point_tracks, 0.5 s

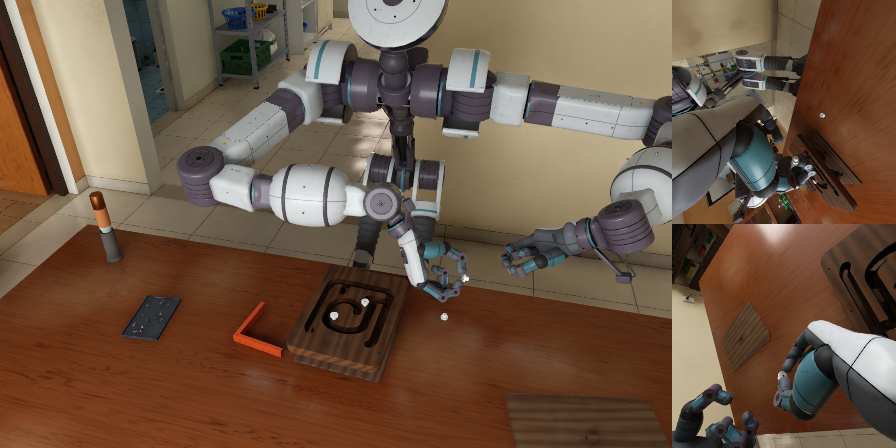R 285 124 1212, 95 29 9, -29 96 -4, 3, tips 25 40 133, 27 71 135, 9 55 81. L 368 94 1180, -89 44 11, 0 24 -97, 15, tips 24 -33 133, 26 -83 135, 9 -54 92. Base. Camera 971, -2 -83 -56
0: (412.2, 263.1, 1.201)
1: (464.1, 273.6, 1.212)
2: (461.2, 283.5, 1.211)
3: (0.025, 0.040, 0.133)
4: (0.027, 0.071, 0.135)
5: (0.009, 0.055, 0.081)
10: (555.5, 242.0, 1.167)
11: (506.4, 268.7, 1.163)
12: (501.6, 263.6, 1.197)
13: (0.024, -0.033, 0.133)
14: (0.026, -0.083, 0.135)
15: (0.009, -0.054, 0.092)
base: (0.000, 0.000, 0.000)

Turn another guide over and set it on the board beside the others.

0: (412.2, 258.7, 1.196)
1: (460.8, 275.6, 1.217)
2: (457.0, 283.9, 1.216)
3: (0.025, 0.044, 0.132)
4: (0.028, 0.066, 0.133)
10: (554.4, 226.2, 1.151)
11: (513.6, 266.6, 1.156)
12: (506.2, 258.8, 1.188)
